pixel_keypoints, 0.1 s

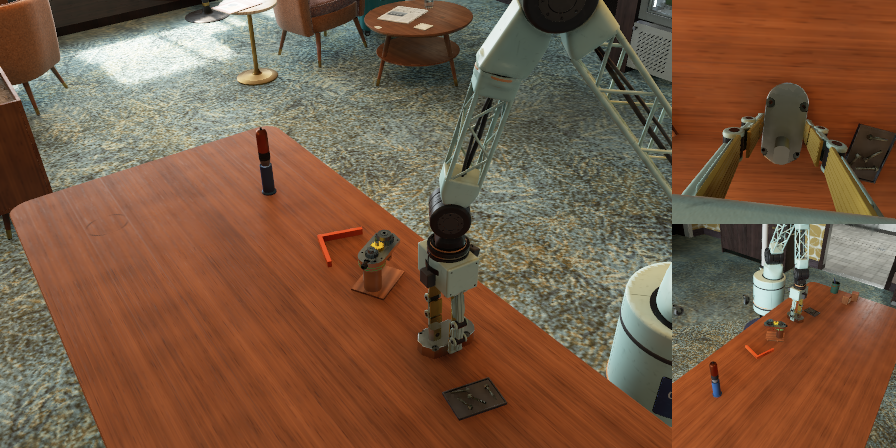R 254 252 1595, 6 82 57, 44 49 -75, 70. Base. Camera 1161, -6 -82 -57

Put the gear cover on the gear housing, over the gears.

R609593495598638493617668498
